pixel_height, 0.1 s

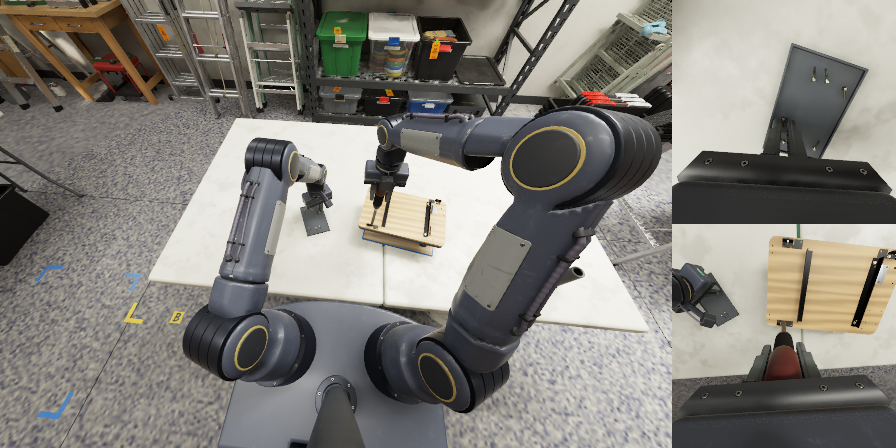R 132 535 427, -1 100 -1, 99 1 -10, 35. L -74 783 549, 0 100 0, -88 0 -47, 8. Base. Camera 798, 0 85 52, 100 0 0

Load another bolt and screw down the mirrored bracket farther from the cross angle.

R379195264500500500466 L318210014500500500492 B500500500
